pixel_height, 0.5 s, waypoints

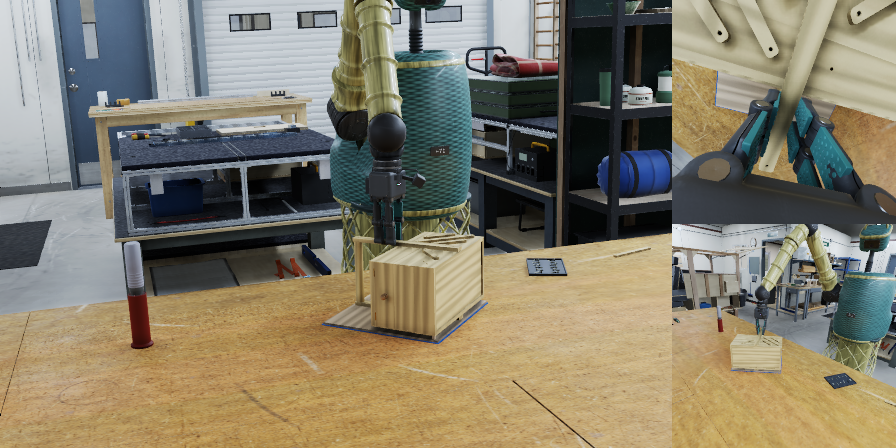R 98 444 1797, -2 100 -2, -52 -3 -86, 20. Base. Camera 626, -1 22 97, 100 5 0

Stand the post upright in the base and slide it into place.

R386235180507499496480 B500500500
